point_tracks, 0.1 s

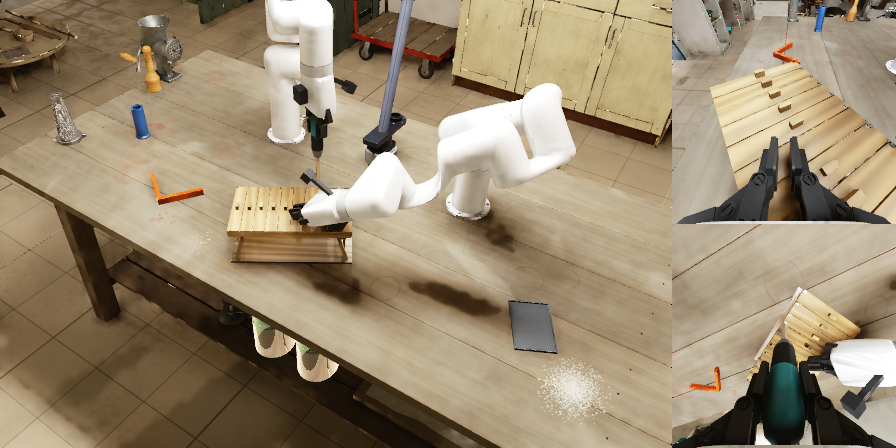R -46 -243 1530, -1 76 66, 52 56 -64, 31. L -89 -31 1544, -75 8 66, 51 -56 65, 12. Camera 1126, 0 -76 -65
0: (315.6, 81.2, 1.452)
1: (311.1, 120.4, 1.547)
2: (321.5, 129.9, 1.514)
10: (335.6, 206.0, 1.465)
11: (303.0, 207.1, 1.554)
12: (296.0, 214.1, 1.534)

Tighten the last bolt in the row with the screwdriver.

0: (336.0, 81.8, 1.452)
1: (333.8, 123.8, 1.537)
2: (338.0, 127.6, 1.524)
10: (335.9, 207.2, 1.468)
11: (303.6, 208.4, 1.558)
12: (296.6, 215.5, 1.537)
